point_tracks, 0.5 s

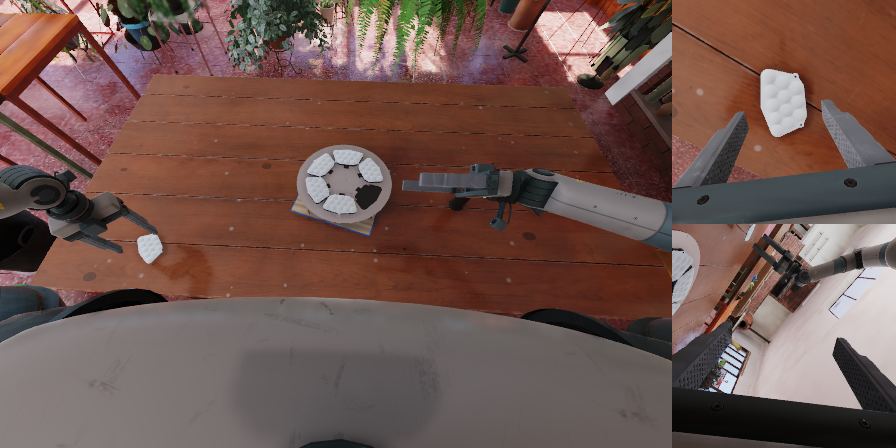R 175 -90 526, -100 -5 2, -2 7 -100, 120. L -575 43 688, 0 43 90, 80 -54 26, 88. Base. Camera 706, 0 -43 -90
0: (470.2, 184.4, 0.524)
1: (406.2, 184.7, 0.596)
2: (426.4, 178.4, 0.457)
10: (96.8, 219.4, 0.580)
11: (153.1, 227.9, 0.702)
12: (114.8, 248.7, 0.675)
base: (0.000, 0.000, 0.000)

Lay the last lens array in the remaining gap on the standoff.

0: (470.4, 184.5, 0.524)
1: (406.3, 184.7, 0.596)
2: (426.6, 178.6, 0.457)
10: (99.9, 221.1, 0.589)
11: (155.0, 229.4, 0.711)
12: (117.2, 249.8, 0.683)
